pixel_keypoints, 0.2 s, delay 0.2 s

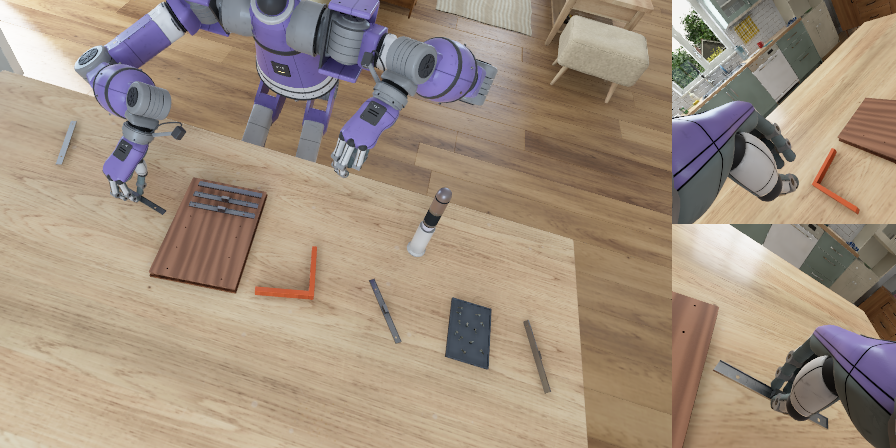R -464 -71 1005, -13 58 80, -56 62 -54, 5, tips 15 36 124, 24 55 126, 6 57 125, -10 41 61. L 20 -113 839, -23 68 70, 54 -51 67, 15, tips 15 -32 124, 24 -62 126, 6 -62 125, -10 -40 66. Base. Camera 902, 13 -58 -81

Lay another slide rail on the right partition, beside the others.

R332414500343461499339470502t501504499i499498499m501499499r500500500 L526333500514406500505417500t500500500i500501500m500499500r500500499
